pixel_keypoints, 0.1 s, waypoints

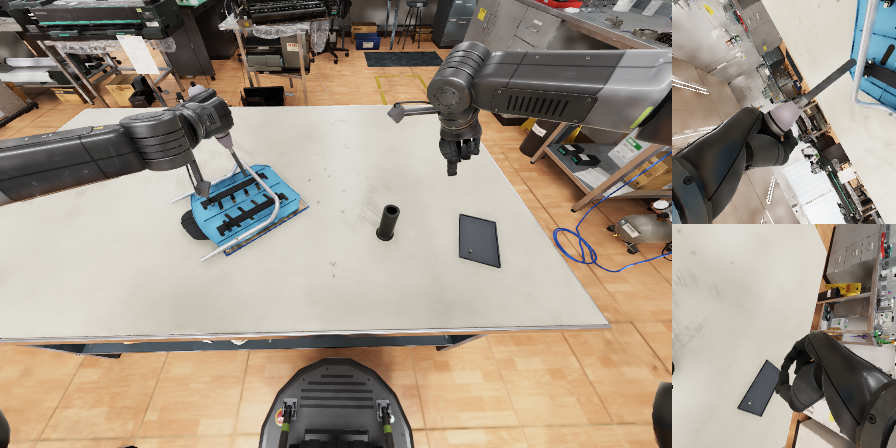R 268 -112 517, 28 84 47, 40 -54 74, 0, tips 18 40 106, 19 53 108, 6 45 65, -10 42 58, -22 41 52. L -300 -243 513, -63 -42 65, -77 48 -43, 0, tips 36 -63 103, 20 -36 70, 6 -34 70, -9 -31 65, -21 -29 64. Base. Camera 1266, 0 -60 -80

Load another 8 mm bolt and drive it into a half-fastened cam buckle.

R592342495603423503598416517t500504498i501496498m500500500r500500500l500500500 L396348467382340493391337489t499498499i501490486m500488489r499487489l499488484 B500499500
